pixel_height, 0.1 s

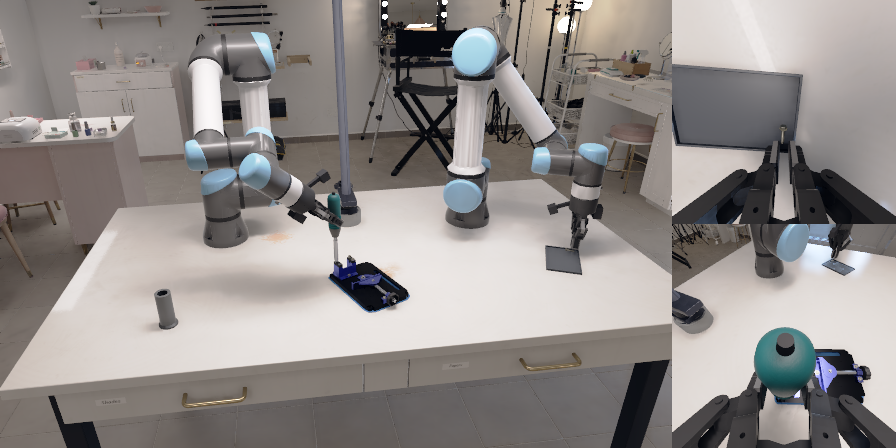R -27 586 1248, 64 65 40, 53 1 -85, 35. L 712 743 1377, 0 100 0, 25 0 97, 10. Camera 785, -1 44 90, 100 3 0

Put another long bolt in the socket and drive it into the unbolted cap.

R331217197499500500490 L575239043500500500503
